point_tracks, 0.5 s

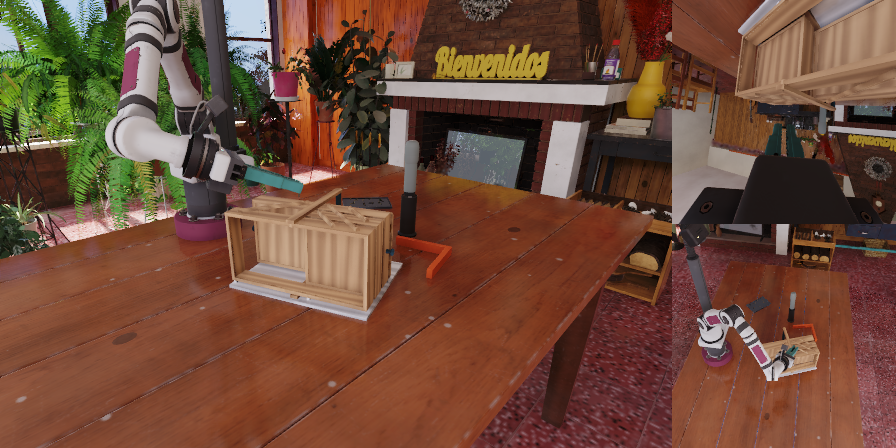R -71 -65 669, 86 22 46, -37 -34 86, 6. Camera 395, -1 -93 -36
0: (221.6, 163.1, 0.614)
1: (295.0, 186.2, 0.658)
2: (290.5, 182.3, 0.680)

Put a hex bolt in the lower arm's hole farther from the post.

0: (216.1, 185.8, 0.599)
1: (291.9, 204.9, 0.644)
2: (288.6, 201.4, 0.661)
